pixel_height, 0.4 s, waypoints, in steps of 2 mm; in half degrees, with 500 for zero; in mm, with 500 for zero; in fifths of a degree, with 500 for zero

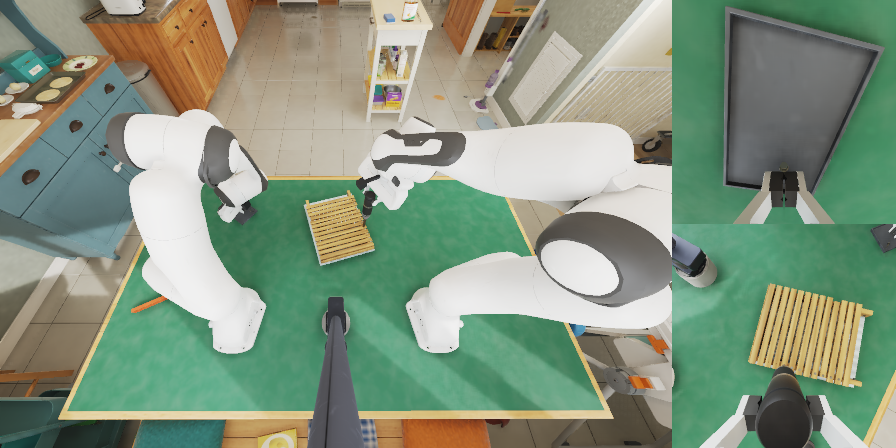R 122 634 475, -41 88 -23, -50 -1 87, 36. L -430 866 578, 1 100 0, 41 0 91, 2. Head 0 60. Camera 1656, 0 87 50, 100 0 0

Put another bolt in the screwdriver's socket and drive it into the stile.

R369197509500500500490 L246205402500467488498 E500500
